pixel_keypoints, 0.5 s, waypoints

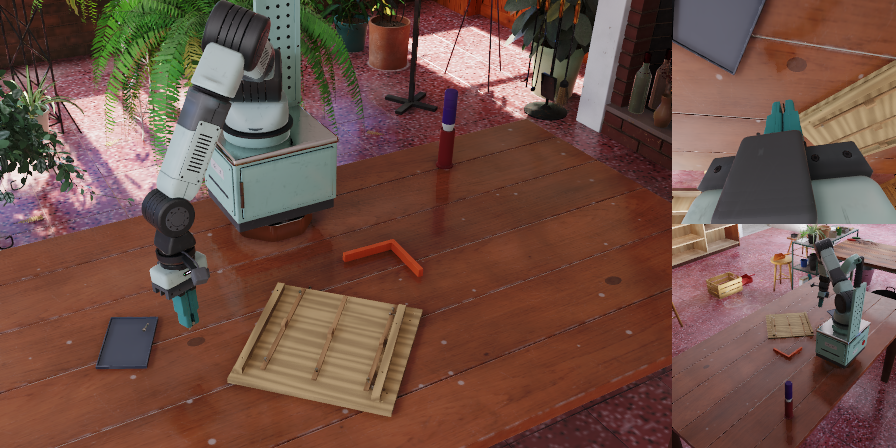R -276 175 1535, 7 88 47, 68 -39 62, 6. Camera 1068, 2 -84 -54

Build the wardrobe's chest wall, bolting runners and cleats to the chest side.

R316586491311641517321637511
